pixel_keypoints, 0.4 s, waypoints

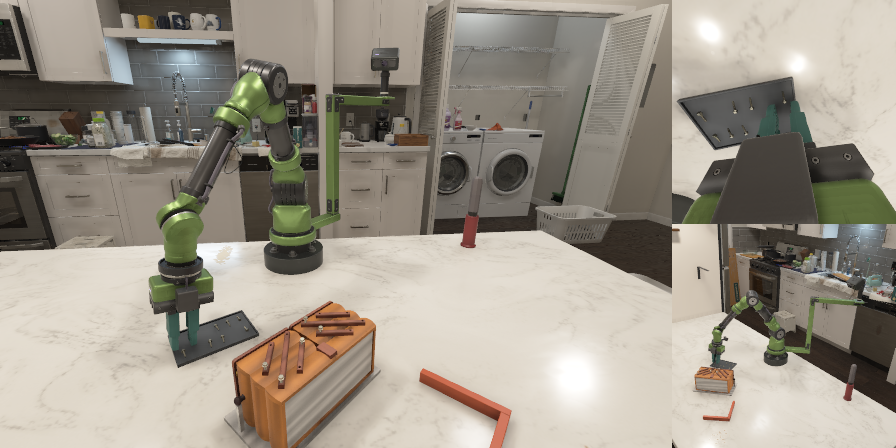R -278 208 592, -10 96 26, -80 8 -60, 20. Camera 417, 0 -94 -33

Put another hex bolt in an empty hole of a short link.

R346582501354670492336677499
